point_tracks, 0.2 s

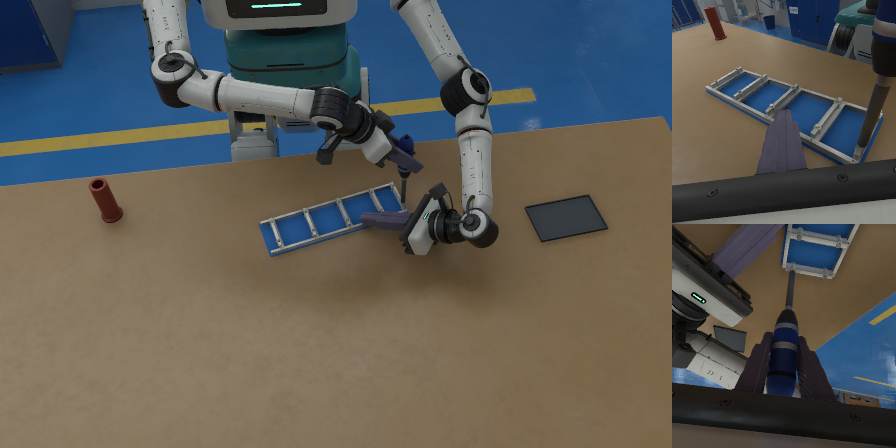R 154 -130 1381, 64 28 72, -35 -73 59, 30. L 68 -10 1449, -79 -7 61, 48 -70 53, 0. Base. Camera 1920, -5 -62 -78
0: (375.8, 136.9, 1.295)
1: (415.9, 167.3, 1.366)
2: (405.7, 150.8, 1.396)
10: (415.2, 222.4, 1.375)
11: (369.1, 215.0, 1.454)
12: (364.8, 221.5, 1.444)
base: (0.000, 0.000, 0.000)

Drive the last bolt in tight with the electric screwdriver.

0: (376.6, 138.6, 1.299)
1: (413.2, 163.9, 1.379)
2: (409.1, 157.3, 1.391)
10: (415.5, 223.2, 1.378)
11: (369.6, 216.1, 1.458)
12: (365.4, 222.7, 1.447)
